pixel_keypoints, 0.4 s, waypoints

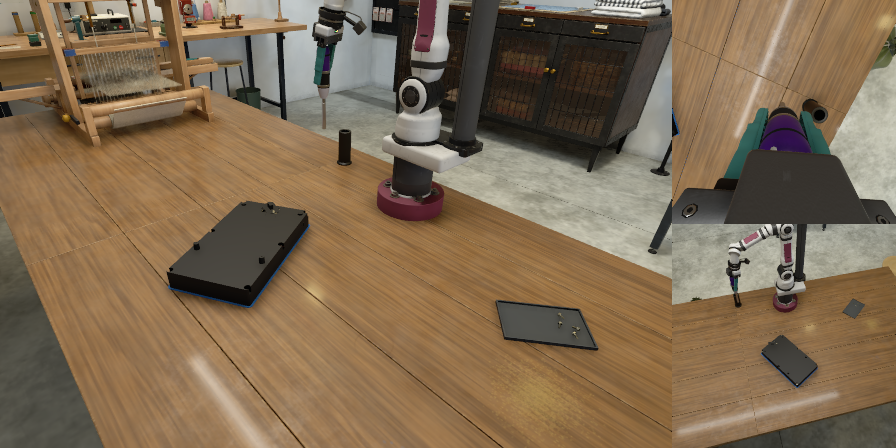R -39 -398 1170, -18 78 60, 50 -45 74, 34. Camera 538, 1 -86 -52

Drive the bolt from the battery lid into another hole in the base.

R473225451464299453465296435
